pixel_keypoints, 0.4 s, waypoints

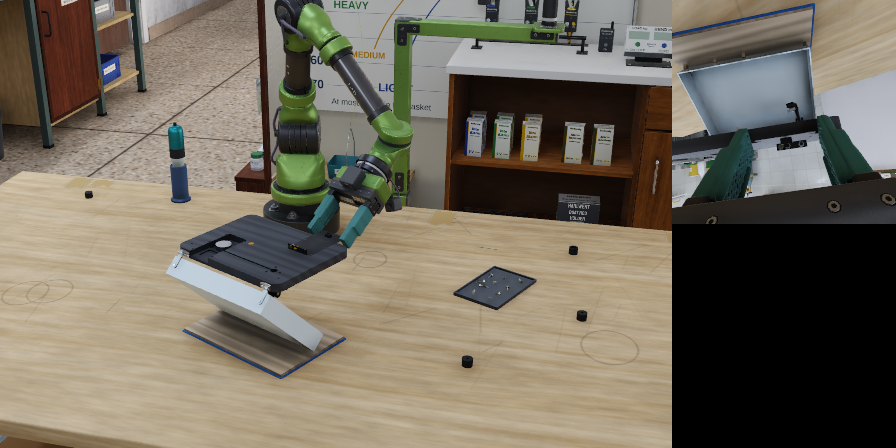R -8 15 1628, -53 79 -32, 76 26 -60, 63. Camera 840, -1 -92 -40

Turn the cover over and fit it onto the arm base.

R537472521477505499513524499
